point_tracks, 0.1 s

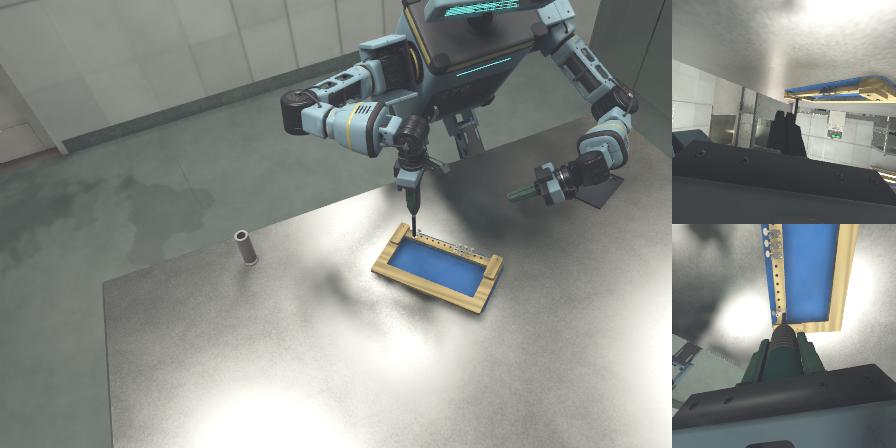R 202 -69 1381, 13 66 74, -36 73 -58, 36. L 487 -74 1453, -84 34 42, -7 71 -70, 2. Base. Camera 1197, -12 -65 -75
0: (411.5, 162.5, 1.292)
1: (415.4, 189.3, 1.398)
2: (409.5, 204.3, 1.365)
10: (557.0, 179.8, 1.402)
11: (513.1, 198.7, 1.445)
12: (511.8, 193.3, 1.460)
base: (0.000, 0.000, 0.000)

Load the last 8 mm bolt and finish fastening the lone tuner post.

0: (411.4, 162.0, 1.292)
1: (413.5, 193.6, 1.386)
2: (411.4, 199.0, 1.375)
10: (542.2, 185.1, 1.411)
11: (497.7, 200.8, 1.445)
12: (496.4, 195.6, 1.459)
